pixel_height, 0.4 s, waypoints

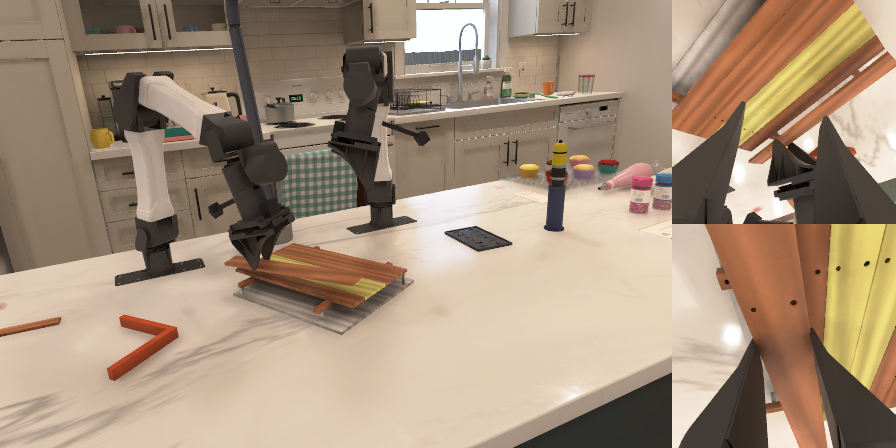R -175 336 856, 27 96 -5, 54 -10 84, 34. L 54 214 917, -25 93 -26, -6 -29 -96, 51. Camera 412, -2 30 95, 100 7 0

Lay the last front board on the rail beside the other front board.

R252269062514510496490 L370187184501454498497
